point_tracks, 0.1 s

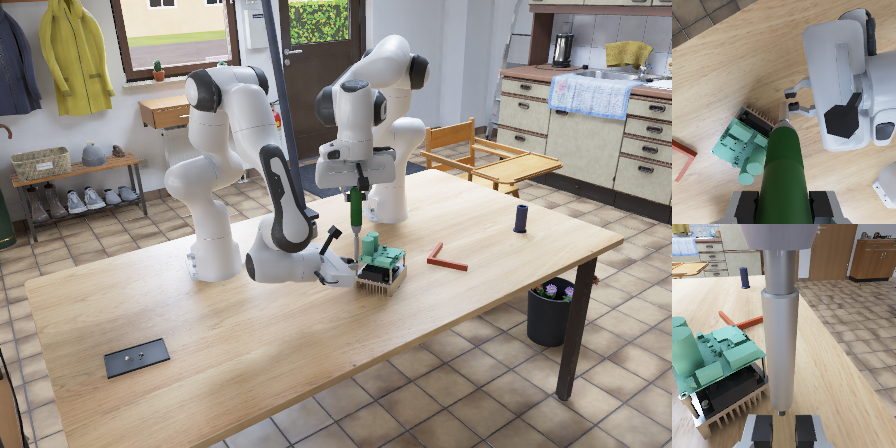R 41 108 1431, 90 1 44, 41 37 -84, 14. L 51 -71 1359, 3 91 41, -99 9 -13, 30. Camera 845, -3 -91 -41
0: (309.2, 264.1, 1.378)
1: (347.5, 260.4, 1.445)
2: (352.9, 265.7, 1.417)
10: (354.3, 150.0, 1.310)
11: (345.3, 196.2, 1.356)
12: (364.6, 194.5, 1.363)

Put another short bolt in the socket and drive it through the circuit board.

0: (301.8, 264.8, 1.370)
1: (340.6, 261.2, 1.437)
2: (345.9, 266.5, 1.409)
10: (354.3, 149.4, 1.309)
11: (351.1, 195.2, 1.357)
12: (358.9, 194.5, 1.360)
